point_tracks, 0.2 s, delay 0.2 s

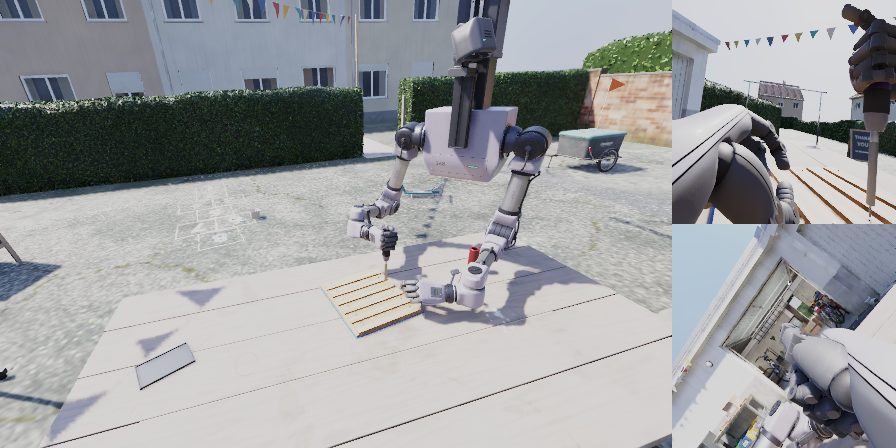R 249 37 1099, 97 -2 -24, -22 32 -92, 0, tips 54 100 78, 21 35 63, 5 32 59, -11 29 52, -26 34 64. L 241 233 1082, -68 24 69, 73 32 60, 3, tips 15 -34 108, 22 -59 109, 5 -44 74, -11 -40 66, -27 -37 59. Base. Camera 734, -5 -91 -41
0: (370.7, 233.5, 1.128)
1: (404.0, 232.3, 1.108)
2: (403.9, 234.2, 1.090)
3: (0.054, 0.100, 0.078)
4: (0.021, 0.035, 0.063)
5: (0.005, 0.032, 0.059)
6: (-0.011, 0.029, 0.052)
7: (-0.026, 0.034, 0.064)
10: (433.4, 285.0, 0.999)
11: (404.9, 289.1, 1.089)
12: (401.0, 287.9, 1.076)
13: (0.015, -0.034, 0.108)
14: (0.022, -0.059, 0.109)
15: (0.005, -0.044, 0.074)
16: (-0.011, -0.040, 0.066)
17: (-0.027, -0.037, 0.059)
base: (0.000, 0.000, 0.000)

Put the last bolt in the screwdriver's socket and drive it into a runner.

0: (370.8, 234.5, 1.128)
1: (404.0, 233.4, 1.109)
2: (404.0, 235.4, 1.091)
4: (0.021, 0.037, 0.061)
5: (0.005, 0.036, 0.056)
6: (-0.011, 0.030, 0.050)
7: (-0.026, 0.035, 0.062)
10: (433.5, 285.0, 0.999)
11: (404.9, 289.1, 1.089)
12: (401.1, 287.9, 1.075)
13: (0.016, -0.034, 0.108)
